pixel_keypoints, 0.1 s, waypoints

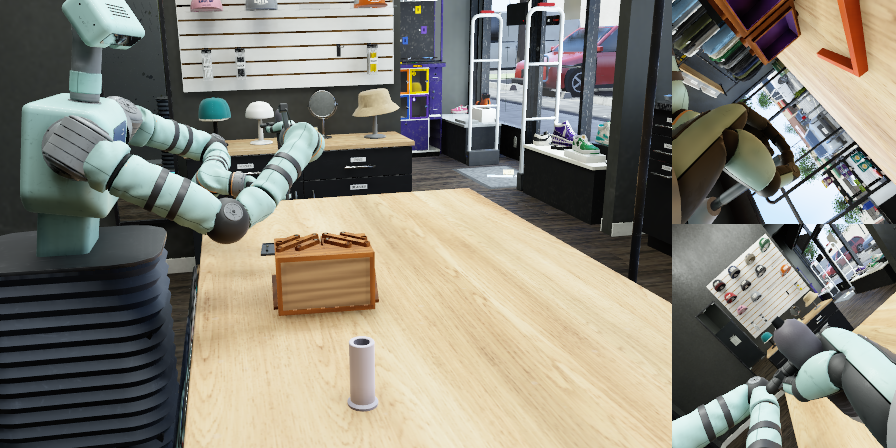R -178 -242 1622, -87 -11 47, 49 -28 83, 0, tips 11 47 98, 17 25 96, 5 35 64. L -118 -76 1653, 81 0 58, -57 -20 79, 0, tips 15 -34 90, 16 -44 92, 5 -37 59. Base. Camera 543, -3 -96 -27

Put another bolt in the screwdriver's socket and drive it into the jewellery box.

R469356500426355500429353500t508512494i502492495m500500497 L411451499451453500455455500t500499499i500502499m500500500 B500501500
